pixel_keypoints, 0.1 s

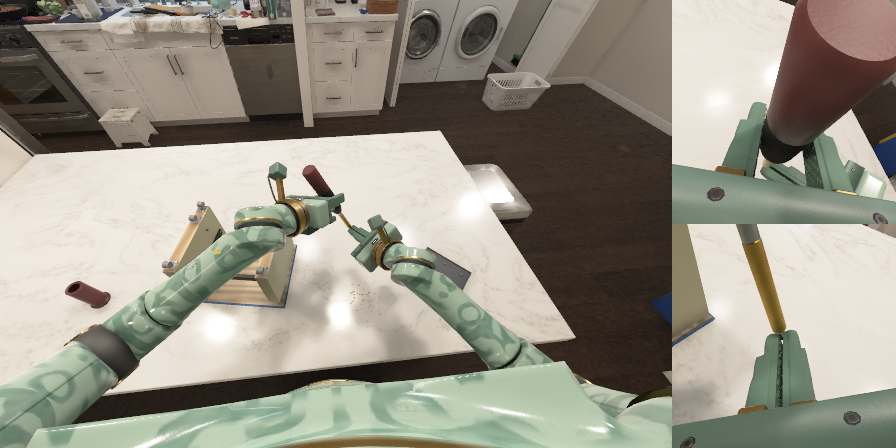R 48 19 625, -47 -31 82, 69 -72 12, 2. L -8 -59 542, 54 -34 77, 84 11 -54, 29. Base. Camera 680, 0 -61 -79

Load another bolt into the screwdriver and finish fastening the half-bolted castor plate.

R540545496514512500518507496 L461485501500461515492460486
